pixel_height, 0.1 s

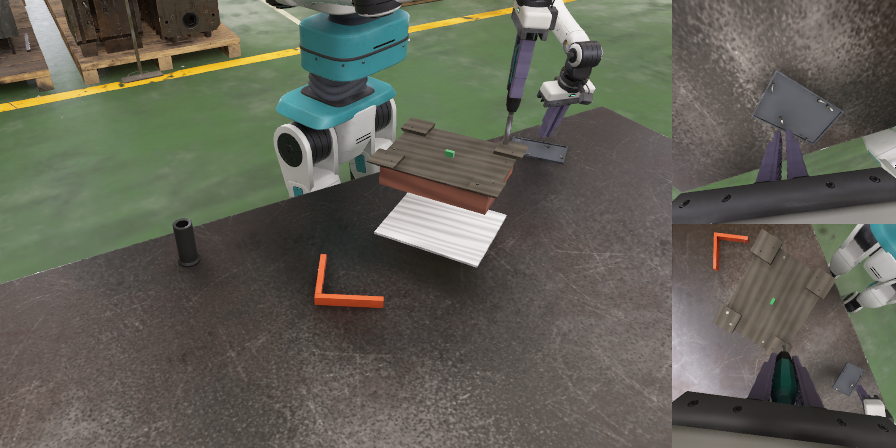R 357 481 1111, -3 100 0, 11 0 99, 27. L 576 759 1459, -8 95 30, -97 0 -26, 8. Base. Camera 802, 0 59 81, 100 0 0

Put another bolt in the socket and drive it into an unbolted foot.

R514089316500500500473 L545131042500500500501 B500500500
